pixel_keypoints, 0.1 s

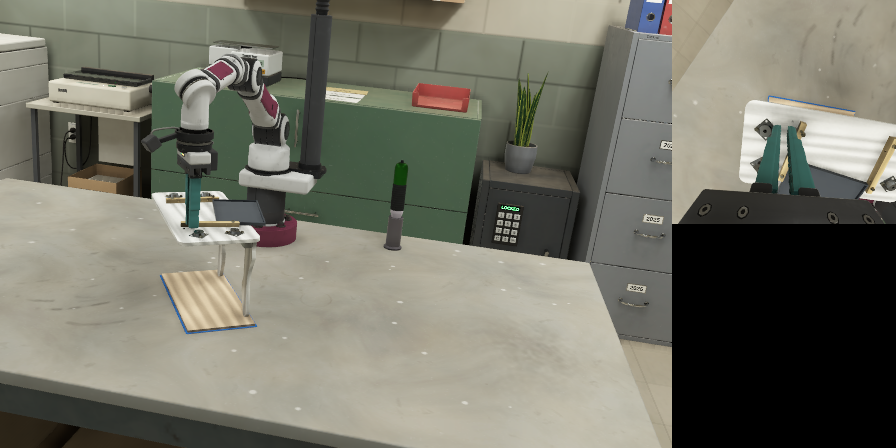R -270 -8 1380, -9 94 33, -46 -33 82, 9. Camera 669, 9 -94 -32

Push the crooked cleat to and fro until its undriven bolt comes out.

R359391498360488496354480499
